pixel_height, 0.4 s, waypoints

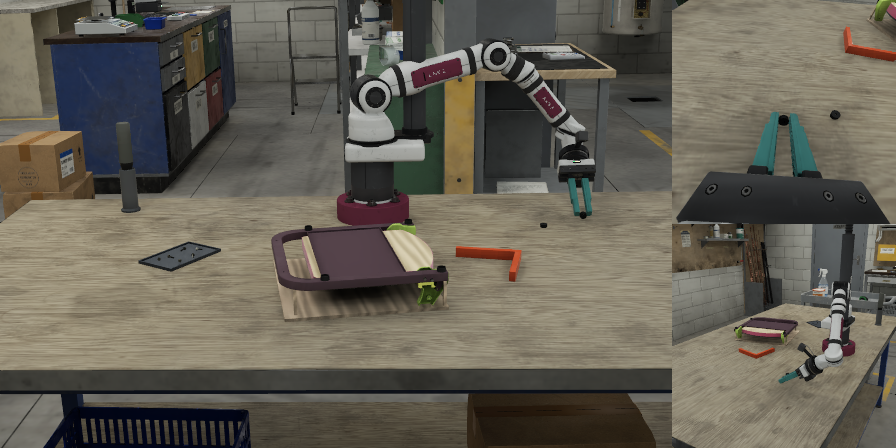R 540 605 2016, -5 57 -82, -100 2 8, 15. Camera 635, -1 29 96, 100 3 0

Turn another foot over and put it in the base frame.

R577209028478497503497
